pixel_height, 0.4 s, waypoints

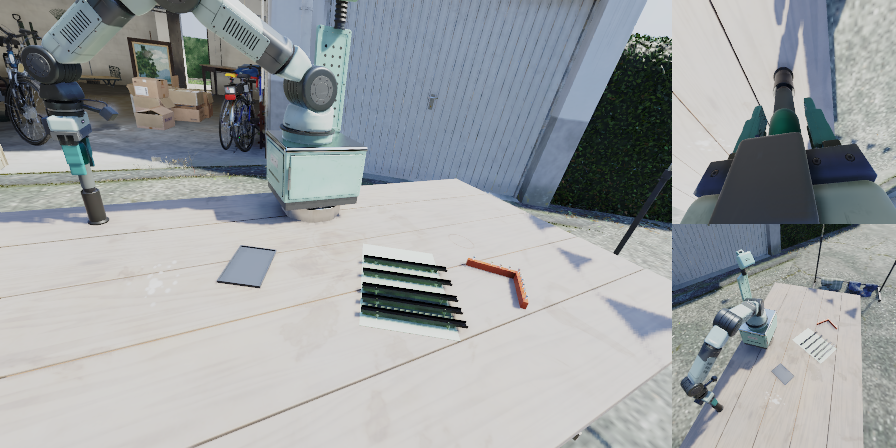R -601 294 732, 0 100 0, -34 0 94, 53. Camera 451, 5 47 88, 99 -11 0

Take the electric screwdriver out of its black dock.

R082164158500500500447
